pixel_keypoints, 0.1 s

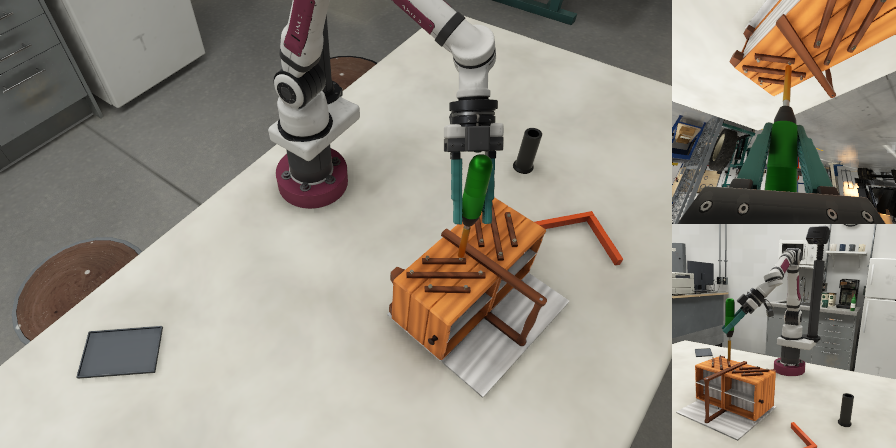R 208 -12 799, 3 99 15, 100 -2 -5, 32. Camera 921, -6 -63 -78

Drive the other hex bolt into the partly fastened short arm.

R627362497616481497630482498
